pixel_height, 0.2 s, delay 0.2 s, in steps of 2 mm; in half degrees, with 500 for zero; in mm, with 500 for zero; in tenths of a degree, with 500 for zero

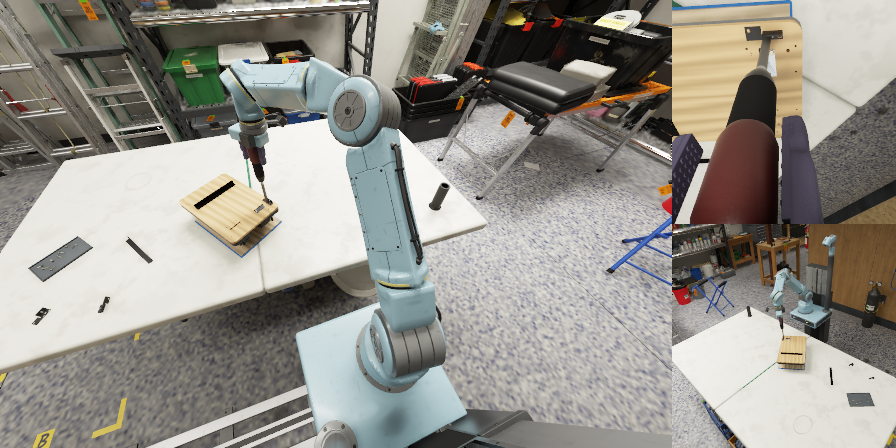R -218 397 556, -4 100 -7, 90 0 -44, 52. Base. Camera 673, 0 78 62, 100 0 0

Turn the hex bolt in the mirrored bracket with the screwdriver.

R261159137499500501500
